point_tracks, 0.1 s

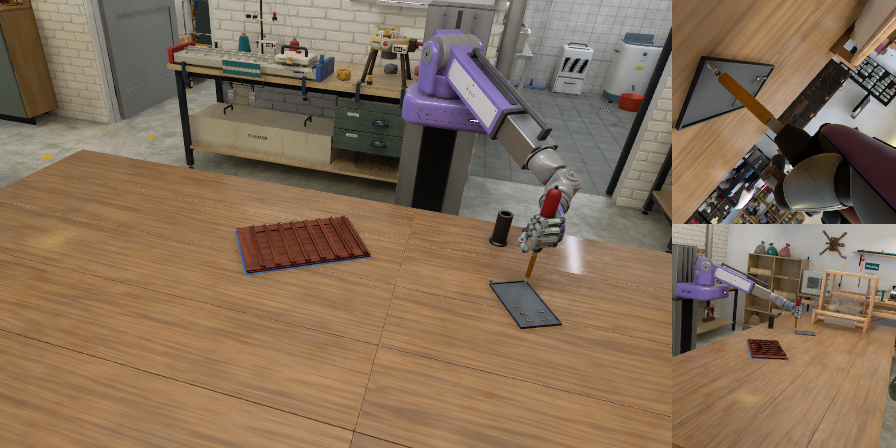R 401 33 1002, -95 21 -24, 32 65 -69, 0, tips 36 64 103, 19 31 74, 5 29 74, -8 26 68, -20 28 66. Base. Camera 663, 5 -85 -52
0: (563.2, 226.4, 1.031)
1: (515.2, 235.1, 1.009)
2: (520.7, 241.2, 0.995)
3: (0.036, 0.064, 0.103)
4: (0.019, 0.031, 0.074)
5: (0.005, 0.029, 0.074)
6: (-0.008, 0.026, 0.068)
7: (-0.020, 0.028, 0.066)
base: (0.000, 0.000, 0.000)

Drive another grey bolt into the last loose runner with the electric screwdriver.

0: (564.2, 226.0, 1.031)
1: (515.3, 233.6, 1.013)
2: (520.4, 239.8, 0.999)
3: (0.034, 0.066, 0.102)
4: (0.020, 0.031, 0.070)
6: (-0.009, 0.026, 0.066)
7: (-0.019, 0.029, 0.052)
